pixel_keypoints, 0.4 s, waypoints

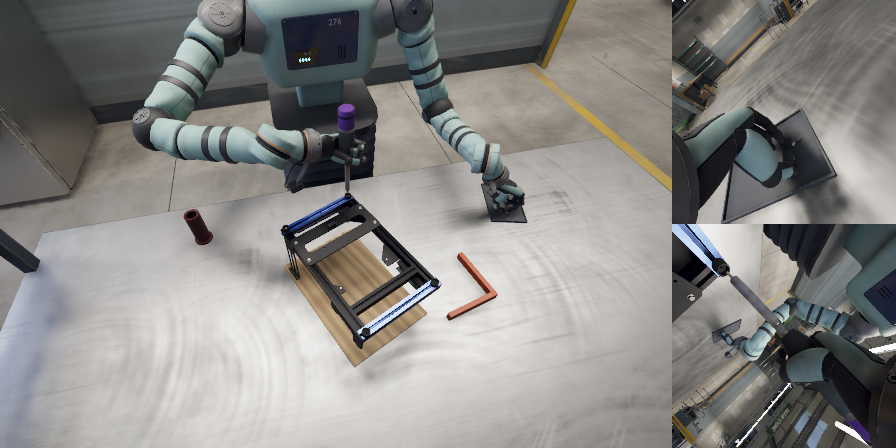R 72 -141 718, 95 31 -8, 27 -61 74, 0, tips 31 55 85, 16 29 61, 5 27 61. L 478 -35 971, 5 74 67, -99 11 -5, 2, tips 15 -29 90, 15 -51 92, 5 -36 58. Base. Camera 744, -4 -64 -77

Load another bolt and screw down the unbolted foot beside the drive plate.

R479372499532401500534395500t498503499i502509485m499512485 L680426498662479498672478499t500502500i500498500m500500503 B500500500
